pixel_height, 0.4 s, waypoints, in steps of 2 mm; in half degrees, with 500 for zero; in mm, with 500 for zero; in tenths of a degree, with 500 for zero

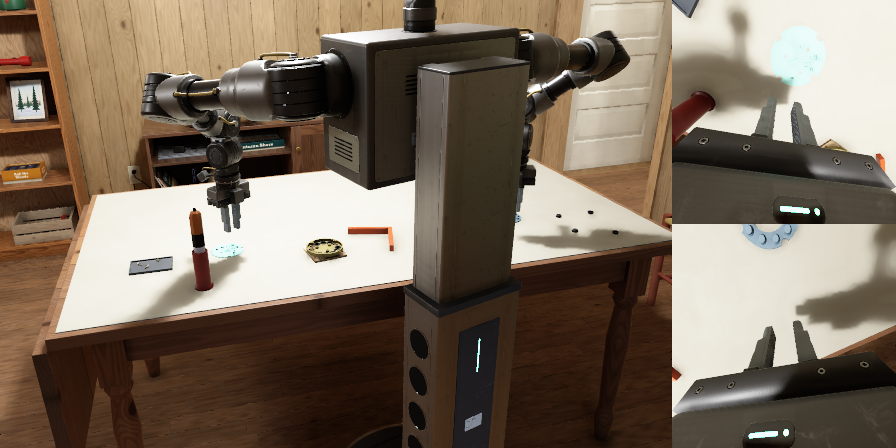R 485 657 1637, 0 100 0, 99 0 -12, 26. L -304 654 1545, 0 100 0, 68 0 74, 22. Base. Camera 1509, -1 39 92, 100 3 0

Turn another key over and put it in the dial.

R544212418501553500500 L220224429500500500500 B500500500
